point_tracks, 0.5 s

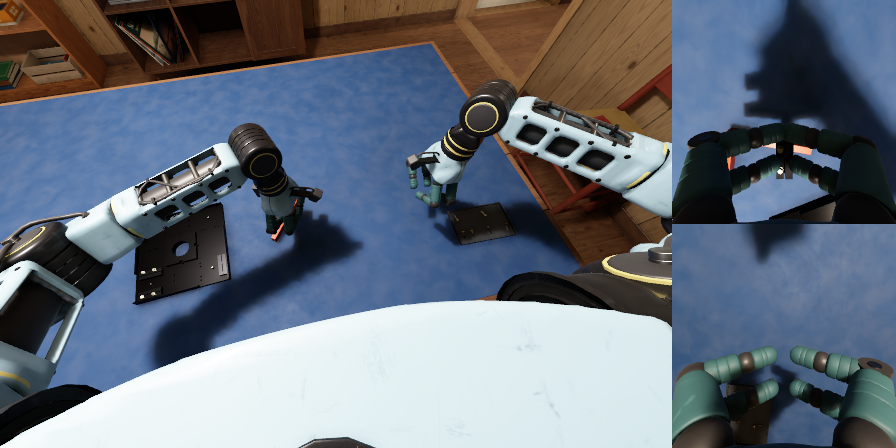R 190 -70 586, -20 49 85, -31 -85 42, 10, tips 19 -13 109, 19 13 109, -19 13 109, -19 -13 109. L -101 -13 604, 12 46 88, -21 88 -43, 0, tips 19 5 107, 19 -6 108, -19 -11 109, -19 12 109. Base. Camera 1360, 0 -44 -90
0: (449.6, 154.3, 0.484)
1: (422.1, 197.6, 0.580)
2: (416.2, 187.0, 0.593)
3: (0.019, -0.013, 0.109)
4: (0.019, 0.013, 0.109)
5: (-0.019, 0.013, 0.109)
6: (-0.019, -0.013, 0.109)
10: (275.0, 187.8, 0.499)
11: (290.5, 221.2, 0.600)
12: (293.0, 213.7, 0.609)
13: (0.019, 0.005, 0.107)
14: (0.019, -0.006, 0.108)
15: (-0.019, -0.011, 0.109)
16: (-0.019, 0.012, 0.109)
base: (0.000, 0.000, 0.000)

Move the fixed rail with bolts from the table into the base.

0: (449.5, 154.4, 0.485)
1: (422.2, 197.8, 0.580)
2: (416.2, 187.0, 0.593)
6: (-0.019, -0.014, 0.109)
10: (228.1, 188.2, 0.499)
11: (249.4, 223.0, 0.598)
12: (254.7, 216.4, 0.606)
13: (0.019, 0.000, 0.104)
14: (0.019, 0.003, 0.101)
15: (-0.019, 0.001, 0.100)
16: (-0.019, 0.001, 0.101)
